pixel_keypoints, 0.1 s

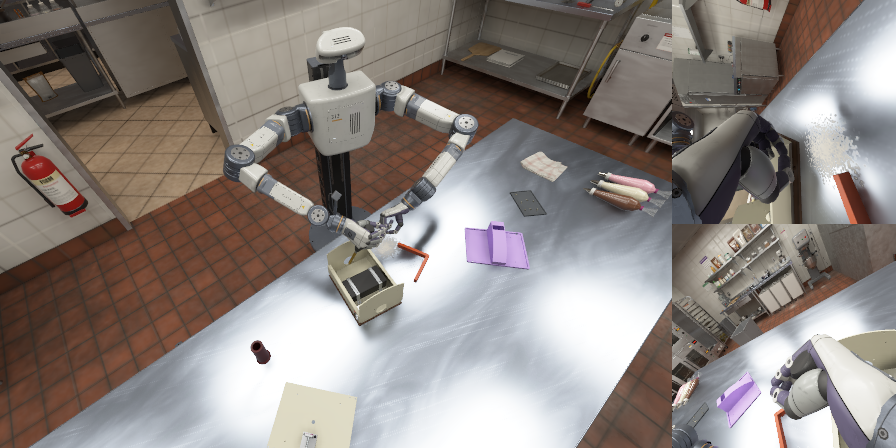R 160 23 1073, 90 -7 44, 36 69 -63, 0, tips 17 32 122, 22 43 123, 5 41 122, -10 39 74, -21 37 73. L 203 44 1278, -12 98 16, 96 16 -22, 0, tips 17 -39 106, 19 -52 108, 7 -43 71, -10 -41 62, -22 -39 57. Base. Camera 1075, -7 -66 -75

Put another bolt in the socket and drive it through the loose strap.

R521518521548510524552516526t501504499i499497499r500502491l501502487 L555473498554520480549519479t500499500i500501500m500500500r500500500l500500500 B500500500
